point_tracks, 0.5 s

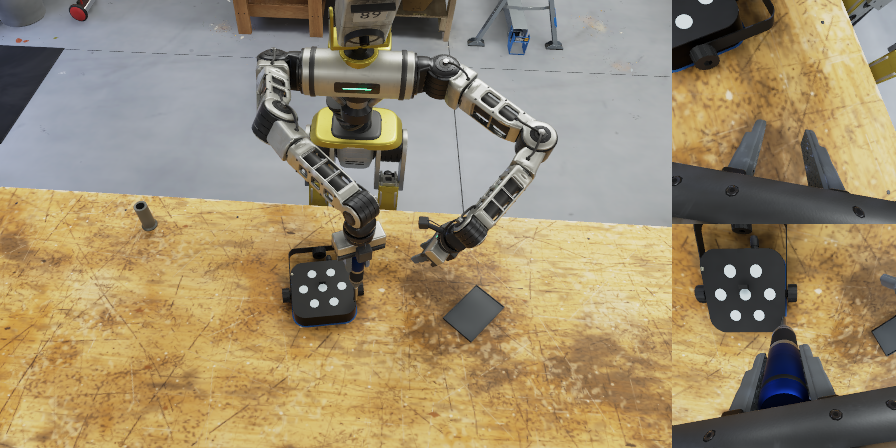R 50 94 1176, 0 59 81, 95 -26 18, 34. L 228 77 1343, -40 28 87, 57 -67 48, 40. Base. Camera 1245, 0 -59 -81
0: (358.0, 233.6, 1.079)
1: (345.4, 266.0, 1.171)
2: (367.0, 259.7, 1.181)
10: (446.5, 240.3, 1.238)
11: (425.2, 243.9, 1.357)
12: (414.4, 259.5, 1.329)
base: (0.000, 0.000, 0.000)

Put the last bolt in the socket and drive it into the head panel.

0: (357.6, 235.5, 1.084)
1: (347.1, 267.0, 1.177)
2: (364.6, 261.9, 1.185)
10: (446.6, 240.2, 1.238)
11: (425.2, 243.9, 1.357)
12: (414.4, 259.5, 1.328)
